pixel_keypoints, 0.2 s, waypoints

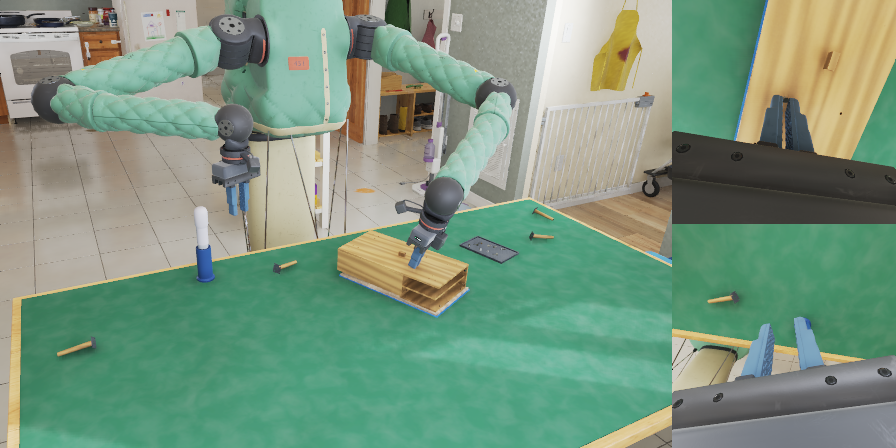R -236 -39 1358, -2 91 42, -64 31 -71, 24. L 199 95 1414, -24 77 60, 58 -38 72, 6. Base. Camera 766, 2 -91 -42

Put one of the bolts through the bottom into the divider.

R400404500409471500396479500 L593501500579552498575558502 B500500500
